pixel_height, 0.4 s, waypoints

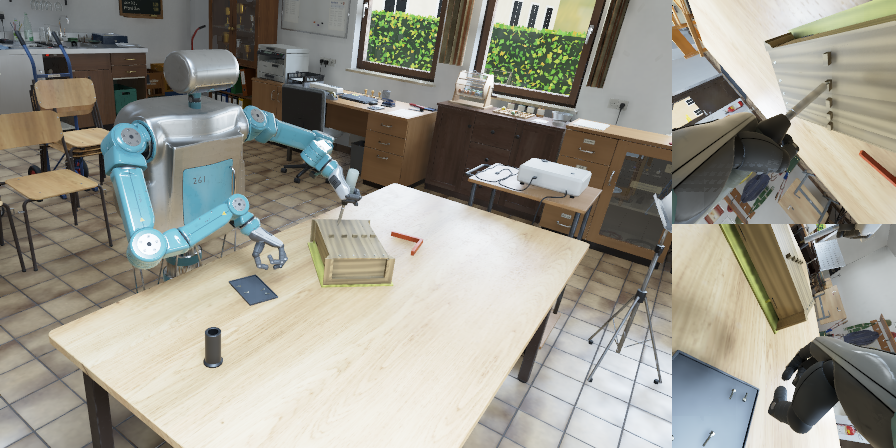R -125 761 1326, 10 92 -37, 97 -1 23, 4, tips 18 33 107, 18 61 108, 6 44 74. L 149 594 1582, 86 38 35, -17 -43 89, 0, tips 37 -66 101, 19 -34 72, 5 -34 71. Base. Camera 841, 4 40 91, 100 -10 0

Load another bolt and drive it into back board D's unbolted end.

R266275062535531504499t500501500i500500500m500500500 L372190242502463506500t498496499i502491483m500492483 B500500500
